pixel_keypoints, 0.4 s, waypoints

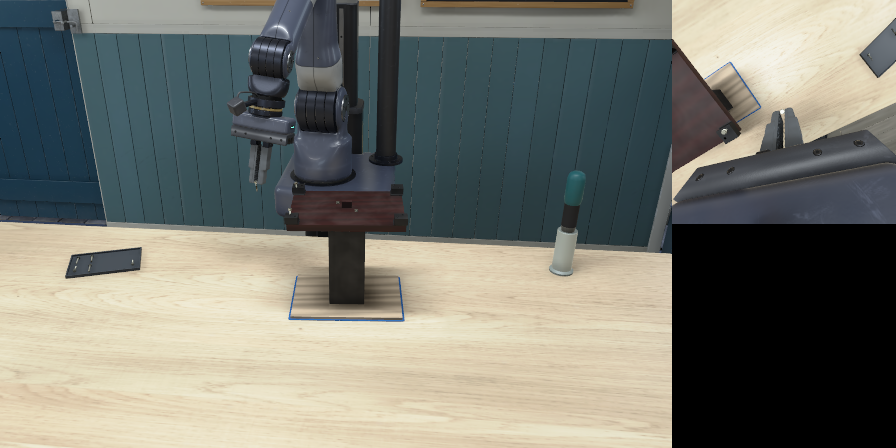R -150 -91 1203, -14 95 27, -95 -21 22, 6. Base. Camera 649, -1 -90 -43

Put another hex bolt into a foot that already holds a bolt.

R468320508462415485452412486 B500500500
